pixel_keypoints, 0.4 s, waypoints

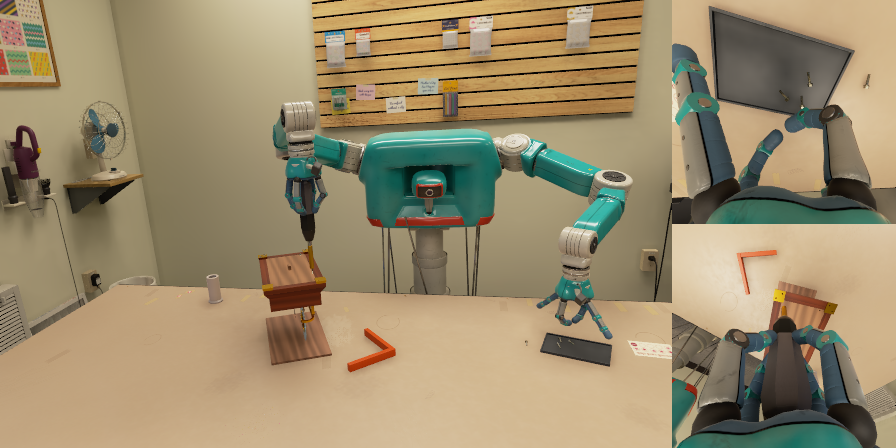R -70 -36 1128, 7 96 27, -93 -3 36, 25, tips 0 -19 122, 19 0 122, 0 19 123, -18 0 122. L 588 249 1184, 6 96 27, -89 18 -43, 8, tips 0 11 111, 96 0 109, 0 -11 111, -96 0 108. Base. Camera 643, -7 -96 -27

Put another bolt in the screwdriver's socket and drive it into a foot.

R473403495484478498472478493t500524485i468501477m501464473r530501481 L736581500730650501735646499t500499500i500500500m500500500r501500500
